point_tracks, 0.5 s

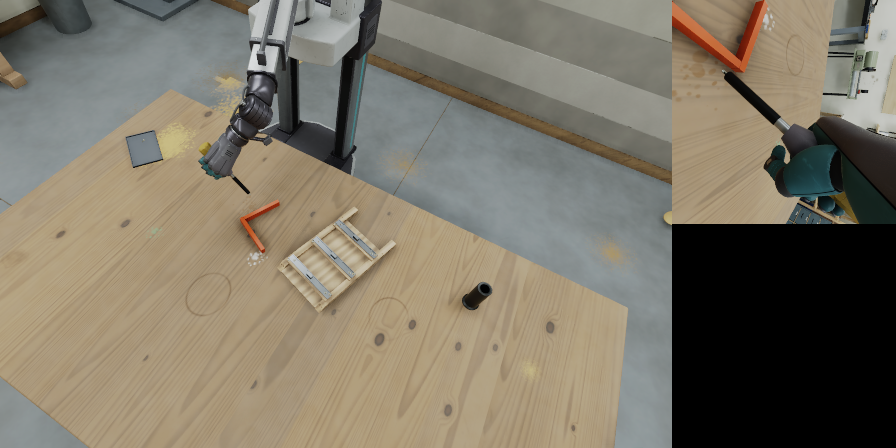R -366 -157 1043, -74 14 66, -16 92 -37, 0, tips 36 64 102, 19 31 74, 5 29 74, -9 26 68, -20 28 67. Base. Camera 943, 7 -54 -84
0: (231.6, 158.5, 0.964)
1: (209.8, 166.1, 1.047)
2: (207.8, 172.0, 1.040)
3: (0.036, 0.064, 0.102)
4: (0.019, 0.031, 0.074)
5: (0.005, 0.029, 0.074)
6: (-0.009, 0.026, 0.068)
7: (-0.020, 0.028, 0.067)
base: (0.000, 0.000, 0.000)

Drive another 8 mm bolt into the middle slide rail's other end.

0: (274.7, 170.9, 0.952)
1: (238.2, 183.7, 0.996)
2: (238.7, 189.9, 0.988)
3: (0.034, 0.066, 0.102)
4: (0.020, 0.030, 0.066)
6: (-0.008, 0.026, 0.060)
7: (-0.017, 0.029, 0.052)
